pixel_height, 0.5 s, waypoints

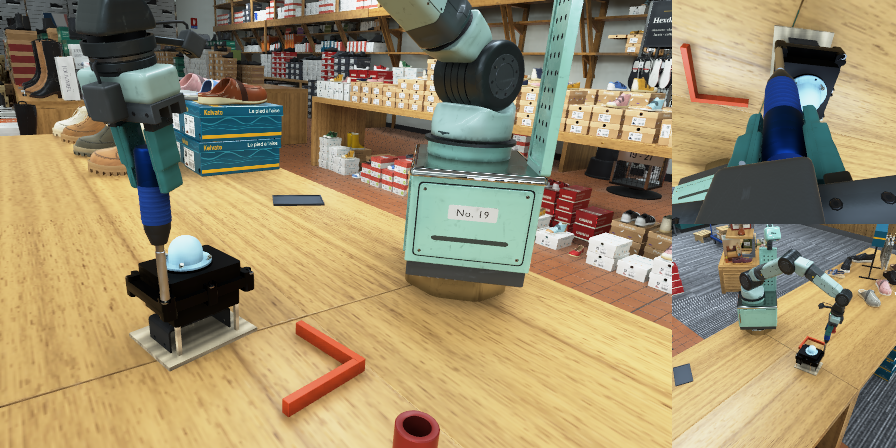R -204 130 529, 9 98 20, -91 0 42, 34. Camera 389, 1 32 95, 100 -4 0

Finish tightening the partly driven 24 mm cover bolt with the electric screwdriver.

R154178256500500500490
